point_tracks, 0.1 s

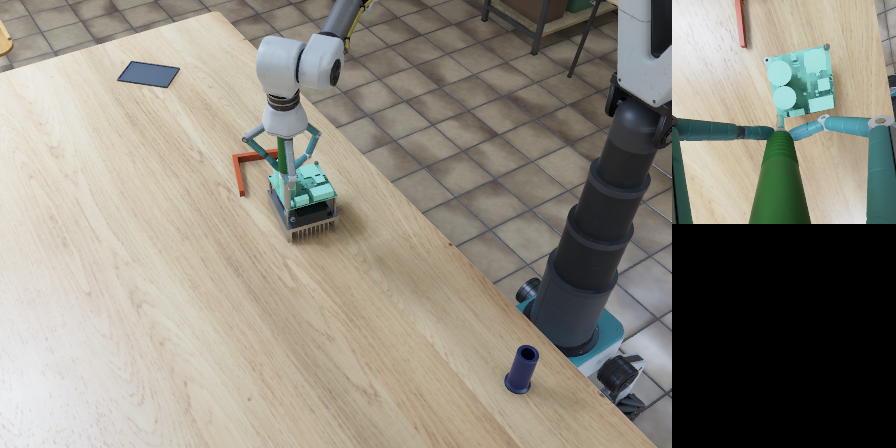R -95 -88 1435, 0 66 75, 95 24 -21, 21, tips 0 -19 165, 12 6 165, -17 7 166. Base. Camera 1141, 1 -69 -72
0: (285.1, 135.1, 1.345)
1: (278.8, 177.3, 1.439)
2: (297.6, 181.9, 1.431)
3: (0.000, -0.019, 0.165)
4: (0.012, 0.006, 0.165)
5: (-0.017, 0.007, 0.166)
base: (0.000, 0.000, 0.000)

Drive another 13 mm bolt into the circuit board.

0: (285.1, 135.1, 1.346)
1: (282.3, 177.8, 1.439)
2: (294.4, 180.8, 1.433)
3: (0.000, -0.002, 0.156)
4: (-0.003, -0.007, 0.150)
5: (0.001, -0.007, 0.154)
